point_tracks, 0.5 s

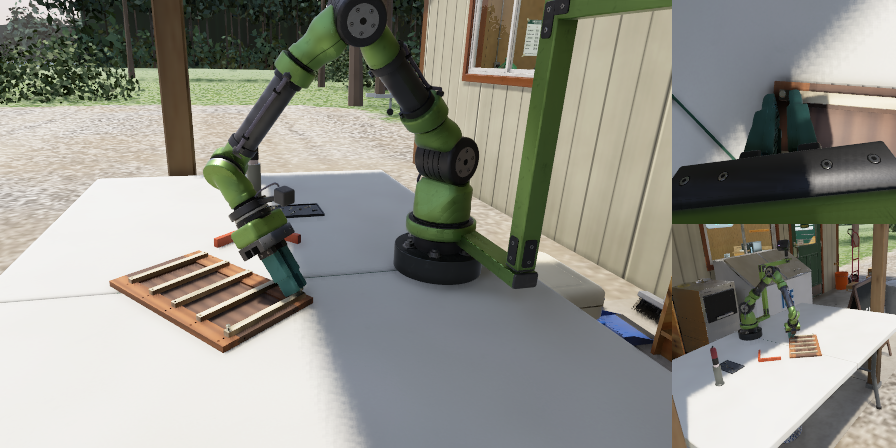R -71 100 781, 50 87 5, -42 29 -86, 13. Camera 382, 2 -94 -33
0: (255.4, 220.8, 0.775)
1: (297.0, 279.6, 0.795)
2: (287.0, 287.7, 0.766)

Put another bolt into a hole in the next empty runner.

0: (255.6, 203.8, 0.770)
1: (294.1, 264.6, 0.797)
2: (282.7, 273.0, 0.766)
